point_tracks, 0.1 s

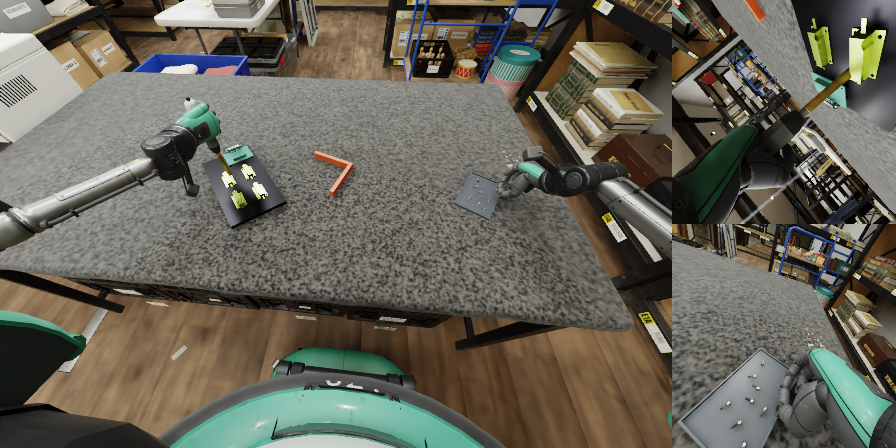R 446 -88 643, -27 42 86, 41 -76 50, 0, tips 18 40 105, 19 54 107, 7 45 64, -10 43 57, -22 41 52. L -362 -270 590, -64 -58 50, -77 44 -47, 0, tips 35 -64 103, 21 -39 66, 6 -38 67, -9 -33 63, -21 -31 61. Base. Camera 509, -2 -55 -83
0: (541.2, 163.0, 0.539)
1: (496.0, 193.6, 0.638)
2: (496.5, 188.6, 0.648)
3: (0.018, 0.040, 0.105)
4: (0.019, 0.054, 0.107)
5: (0.007, 0.045, 0.064)
6: (-0.010, 0.043, 0.057)
7: (-0.022, 0.041, 0.052)
10: (209.8, 135.3, 0.529)
11: (188.3, 117.8, 0.585)
12: (196.6, 116.1, 0.595)
13: (0.035, -0.064, 0.103)
14: (0.021, -0.039, 0.066)
15: (0.006, -0.038, 0.067)
16: (-0.009, -0.033, 0.063)
17: (-0.021, -0.031, 0.061)
base: (0.000, 0.000, 0.000)

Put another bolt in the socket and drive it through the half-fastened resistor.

0: (541.4, 162.3, 0.538)
1: (496.0, 193.1, 0.636)
2: (496.5, 188.1, 0.647)
3: (0.018, 0.042, 0.104)
4: (0.019, 0.051, 0.106)
7: (-0.021, 0.041, 0.052)
10: (211.2, 138.1, 0.536)
11: (189.4, 119.8, 0.590)
12: (197.6, 118.1, 0.600)
13: (0.034, -0.065, 0.102)
14: (0.021, -0.047, 0.057)
15: (0.005, -0.045, 0.058)
16: (-0.010, -0.041, 0.053)
17: (-0.022, -0.039, 0.048)
